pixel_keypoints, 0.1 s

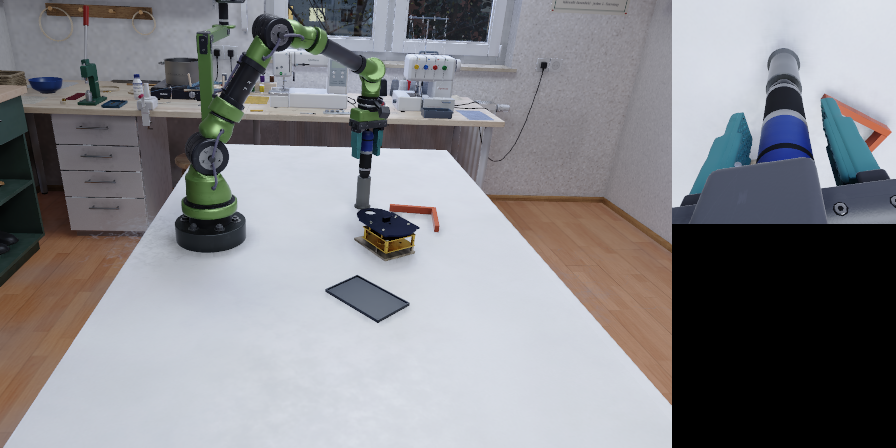R 84 -201 1465, -5 91 41, 84 -18 51, 58. Camera 571, 4 -91 -41

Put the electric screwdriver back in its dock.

R533321496
